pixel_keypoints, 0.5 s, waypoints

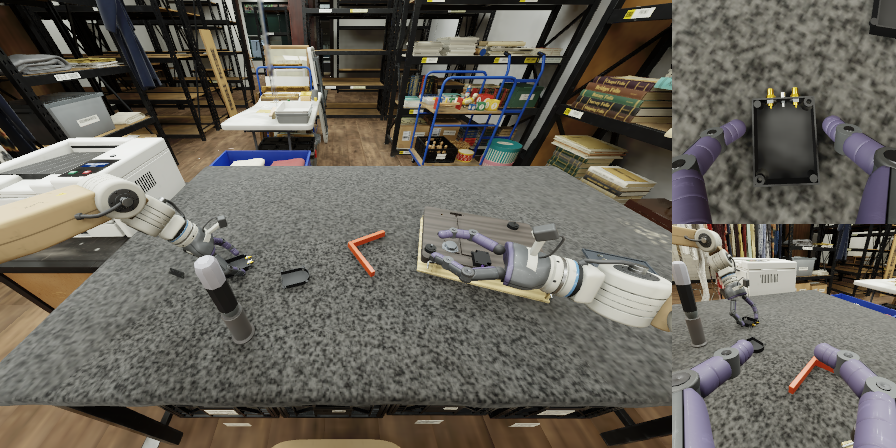R 201 41 421, -86 -24 45, 50 -54 67, 52, tips 0 -35 146, 0 34 146. L -277 105 628, 43 52 74, 49 55 -67, 66, tips 0 41 146, 0 -41 147. Base. Head 0 39. Camera 1257, 0 -78 -63

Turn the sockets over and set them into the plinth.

R683562501601552496609514504i500500500 L364526503404569508398542498t500495500i500505500 B500501500
